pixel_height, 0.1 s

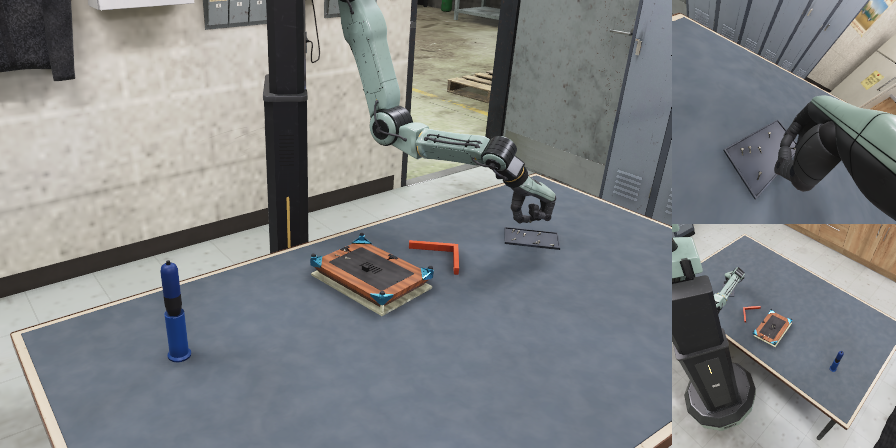R 541 779 1592, 3 100 6, 98 -4 21, 0, tips 22 47 128, 25 63 130, 8 52 83, -14 50 74. Base. Camera 836, 0 44 90, 100 -1 0

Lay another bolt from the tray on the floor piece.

R518221066500517500501t500501499i500499500m500500501r500500500 B500500500
